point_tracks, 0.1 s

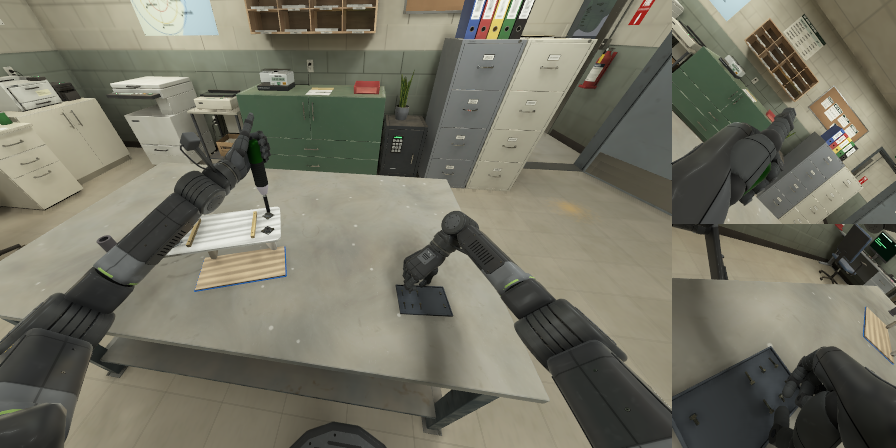R 245 195 681, 2 78 62, -93 25 -29, 3, tips 18 34 107, 18 60 108, 7 43 74, -10 40 66, -21 39 60. L -153 -212 573, 90 -34 28, 44 68 -59, 0, tips 65 -95 80, 21 -43 79, 5 -41 79, -11 -37 77, -29 -45 77. Base. Head 7 38. Camera 1378, -1 -76 -65
0: (424.7, 260.2, 0.607)
1: (418.7, 285.8, 0.685)
2: (412.5, 288.3, 0.678)
3: (0.018, 0.034, 0.107)
4: (0.018, 0.060, 0.108)
5: (0.007, 0.043, 0.074)
6: (-0.010, 0.040, 0.066)
7: (-0.021, 0.039, 0.060)
10: (226.7, 152.0, 0.540)
11: (276.3, 142.0, 0.567)
12: (274.1, 138.4, 0.579)
13: (0.065, -0.095, 0.080)
14: (0.021, -0.043, 0.079)
15: (0.005, -0.041, 0.079)
16: (-0.011, -0.037, 0.077)
17: (-0.029, -0.045, 0.077)
base: (0.000, 0.000, 0.000)
head: (0.129, 0.659)

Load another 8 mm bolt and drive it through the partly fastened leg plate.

0: (424.5, 260.0, 0.607)
1: (418.6, 285.6, 0.685)
2: (412.4, 288.1, 0.678)
4: (0.018, 0.059, 0.108)
5: (0.006, 0.043, 0.074)
7: (-0.021, 0.039, 0.059)
10: (228.2, 154.3, 0.546)
11: (277.1, 144.1, 0.572)
12: (274.9, 140.4, 0.585)
13: (0.064, -0.096, 0.080)
14: (0.022, -0.044, 0.075)
15: (0.005, -0.042, 0.073)
16: (-0.011, -0.038, 0.072)
17: (-0.029, -0.045, 0.075)
